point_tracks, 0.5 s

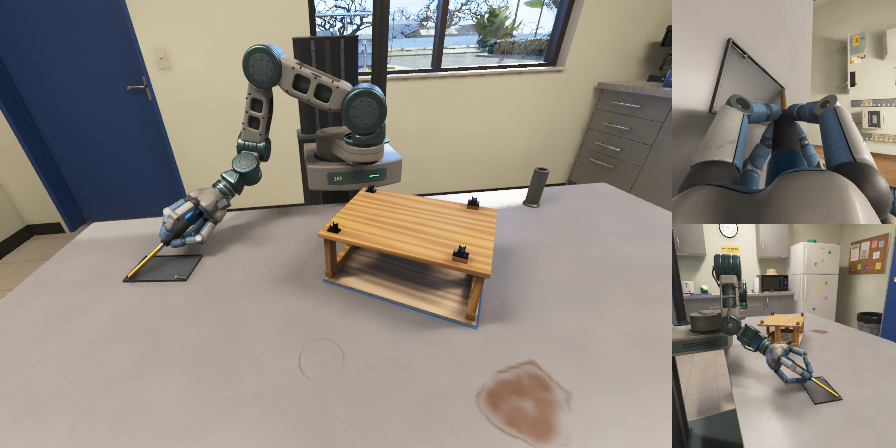R -404 34 743, -62 71 -35, -78 -60 18, 16, tips 0 -17 154, 17 0 155, 0 18 155, -17 0 155. Base. Camera 448, -4 -86 -51
0: (207.3, 203.5, 0.784)
1: (174.9, 241.4, 0.739)
2: (164.8, 232.6, 0.746)
3: (0.000, -0.017, 0.154)
4: (0.017, 0.000, 0.155)
5: (0.000, 0.018, 0.155)
6: (-0.017, 0.000, 0.155)
base: (0.000, 0.000, 0.000)

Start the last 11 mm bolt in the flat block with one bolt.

0: (206.2, 203.8, 0.783)
1: (172.4, 240.6, 0.742)
2: (165.7, 234.8, 0.740)
3: (0.001, 0.001, 0.143)
4: (-0.013, -0.001, 0.134)
5: (0.002, -0.016, 0.130)
6: (0.014, -0.001, 0.133)
